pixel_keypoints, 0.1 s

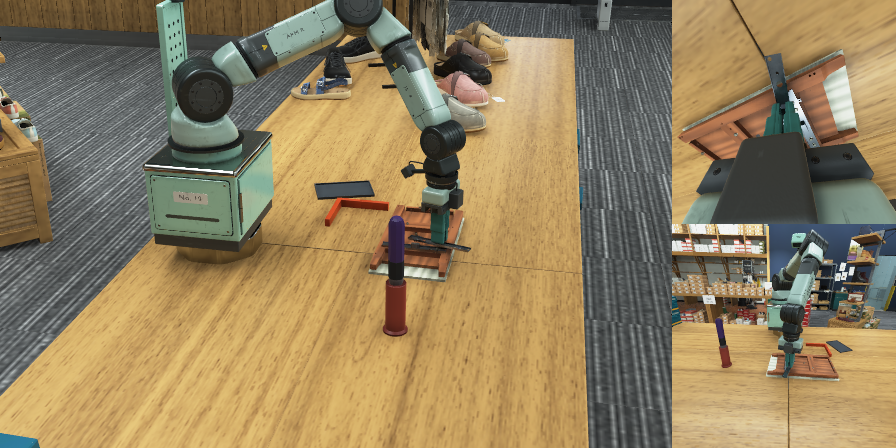R 227 26 1921, 2 90 43, -51 37 -78, 7. Camera 901, -1 -90 -43

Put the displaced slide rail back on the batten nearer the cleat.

R603436498603509497600514500
